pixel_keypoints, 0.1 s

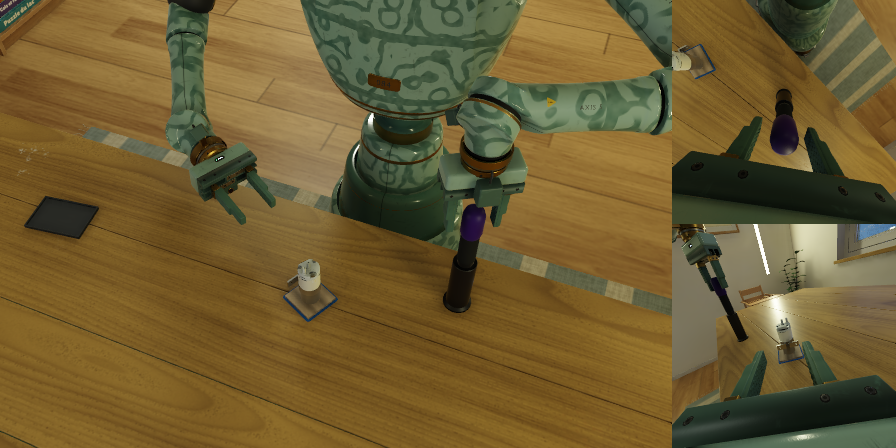R -138 -28 1180, 62 68 -40, -78 48 -39, 50. L 201 -7 1020, 2 64 76, 99 -11 6, 60. Base. Camera 989, -1 -65 -76

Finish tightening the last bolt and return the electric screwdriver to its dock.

R380407500435460500401489500 L650381475
